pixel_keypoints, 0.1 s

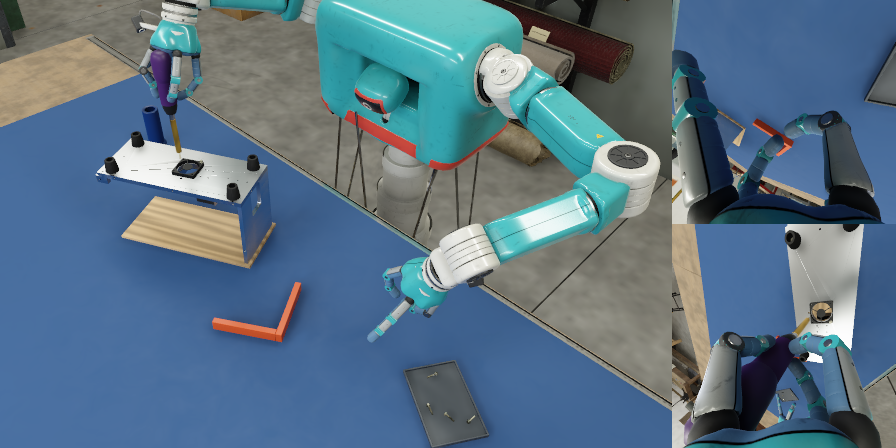R -296 -231 1116, -20 93 32, 92 7 38, 24, tips 0 -22 121, 16 0 118, 0 15 118, -20 0 120. L 108 129 1075, -39 41 83, 73 68 1, 6, tips 0 10 111, 96 0 108, 0 -10 111, -96 0 108. Base. Camera 910, 1 -75 -66

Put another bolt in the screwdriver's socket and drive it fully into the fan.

R335214511319313514336317508t499526483i481489488m494485491r532490476 L600585488578642483565622490t500500500i499500500m500500500r501500500
